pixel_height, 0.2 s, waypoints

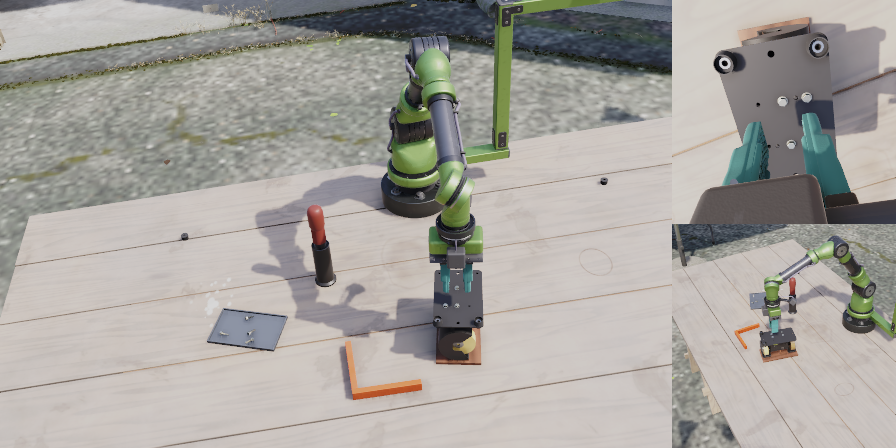R 115 1054 1064, 1 100 -1, -99 1 11, 28. Camera 1210, -7 64 77, 99 11 0

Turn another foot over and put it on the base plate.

R482258147500460500500
